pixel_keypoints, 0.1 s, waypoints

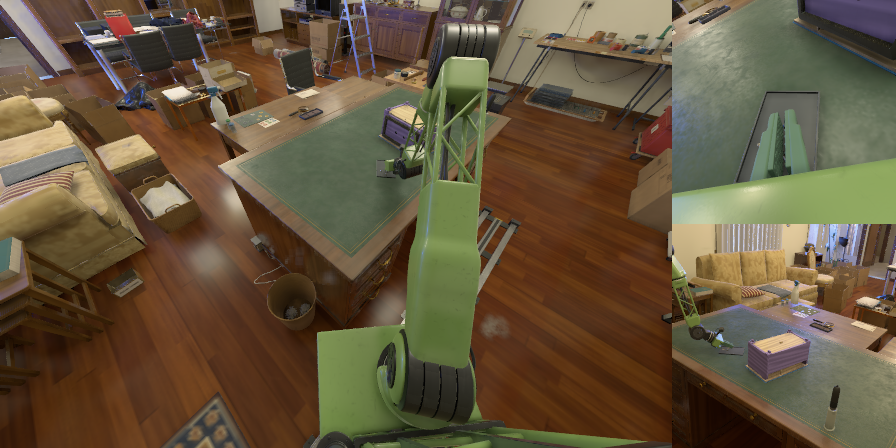R 276 -324 1185, -18 -33 93, 98 -16 13, 6. Base. Head -5 50. Camera 737, 0 -64 -77

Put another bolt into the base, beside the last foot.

R564394451552393457554393455 B500500500 E497500
